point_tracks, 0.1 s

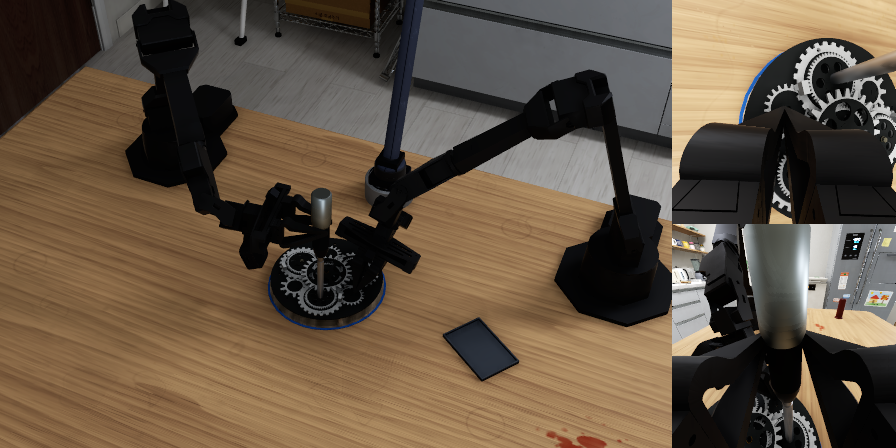R -22 7 1524, 97 20 -15, -25 61 -75, 29. L 39 112 1631, -37 84 40, -87 -47 18, 0. Camera 1231, -1 -73 -68
0: (252.8, 212.5, 1.542)
1: (325.4, 218.0, 1.542)
2: (317.8, 236.2, 1.505)
10: (383.3, 229.6, 1.583)
11: (351.9, 283.4, 1.633)
12: (361.7, 288.8, 1.629)

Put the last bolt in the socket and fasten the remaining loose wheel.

0: (252.8, 212.6, 1.542)
1: (324.6, 220.2, 1.538)
2: (318.6, 234.4, 1.509)
10: (383.2, 229.6, 1.583)
11: (351.9, 283.4, 1.633)
12: (361.7, 288.7, 1.629)
